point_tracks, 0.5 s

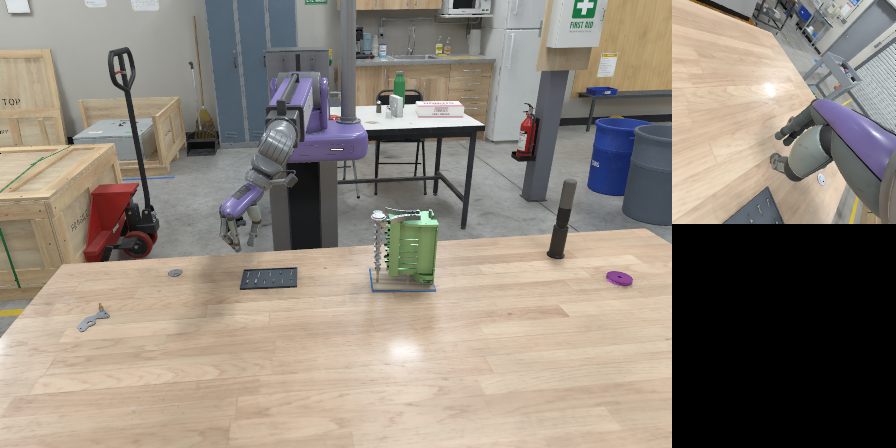R -214 44 1083, 2 92 40, -79 26 -55, 20, tips 15 30 122, 24 65 123, 6 65 123, -9 31 78, -18 32 70. Base. Camera 659, -1 -91 -42
0: (236.7, 192.8, 1.035)
1: (249.9, 239.7, 1.094)
2: (234.2, 244.5, 1.072)
3: (0.015, 0.030, 0.122)
4: (0.024, 0.065, 0.123)
5: (0.006, 0.065, 0.123)
6: (-0.009, 0.031, 0.078)
7: (-0.018, 0.032, 0.070)
base: (0.000, 0.000, 0.000)

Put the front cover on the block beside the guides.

0: (183.9, 209.6, 1.044)
1: (200.0, 255.8, 1.099)
2: (182.2, 259.2, 1.085)
3: (0.015, 0.031, 0.122)
4: (0.024, 0.065, 0.124)
5: (0.006, 0.064, 0.124)
6: (-0.009, 0.031, 0.077)
7: (-0.018, 0.033, 0.071)
